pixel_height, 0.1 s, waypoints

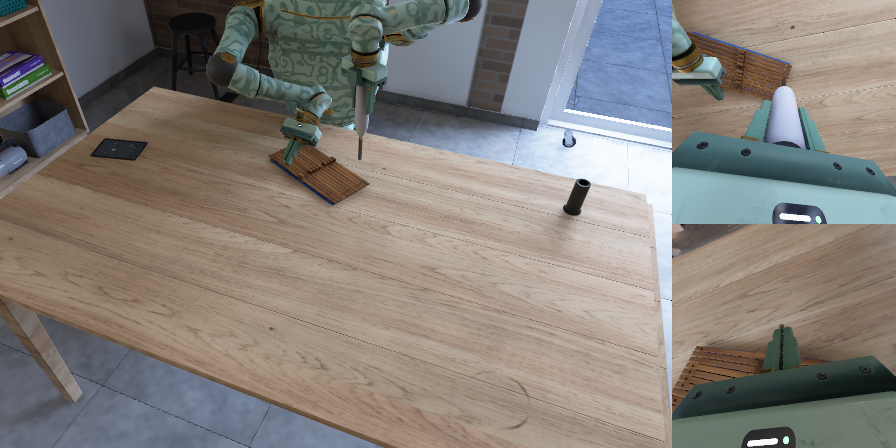R -139 891 1233, -41 52 -75, -87 3 50, 2. L 72 677 1177, 0 100 0, 72 0 -69, 36. Base. Camera 948, 0 68 73, 100 -1 0

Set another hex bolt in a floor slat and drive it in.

R293161058496490501498 L361104273500500500490 B500499500
